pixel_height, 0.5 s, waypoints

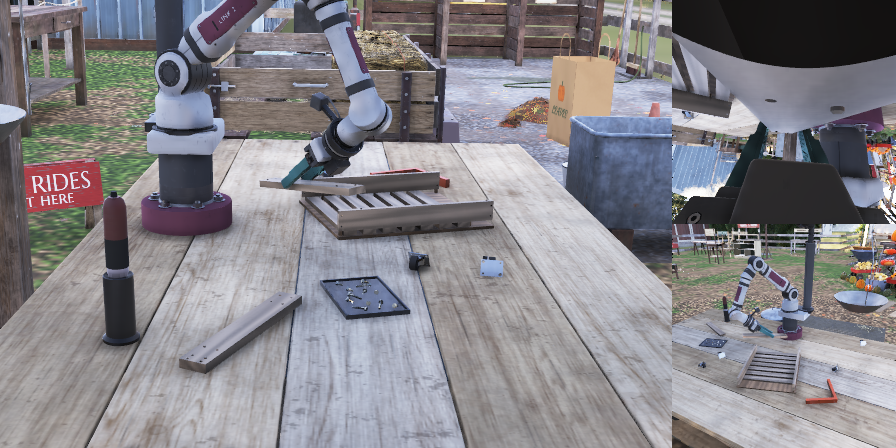R -64 380 1583, -51 61 60, -75 2 -66, 37. Camera 475, 1 28 96, 100 -2 0

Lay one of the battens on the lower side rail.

R325164103511543508490
